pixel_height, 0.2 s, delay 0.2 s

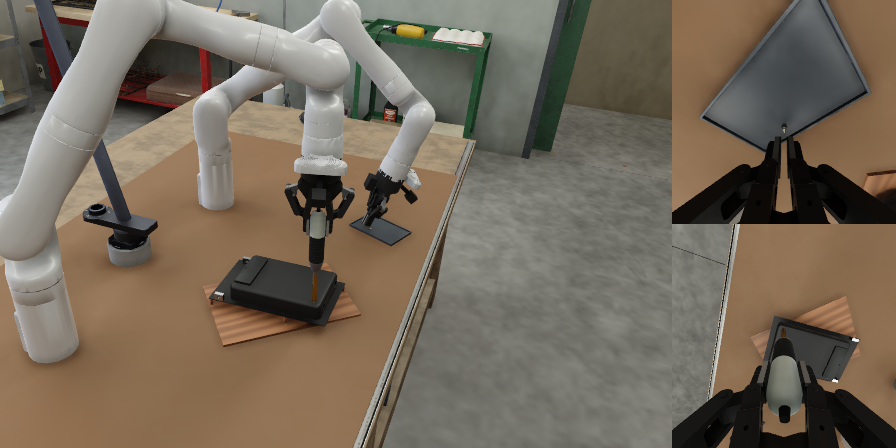R -2 570 960, -1 100 0, -100 -1 2, 30. L 137 786 1366, -34 94 -4, 10 0 -99, 6. Camera 829, 3 51 86, 100 -6 0

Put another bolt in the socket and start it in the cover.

R316224254500500500490 L368217043500500500502
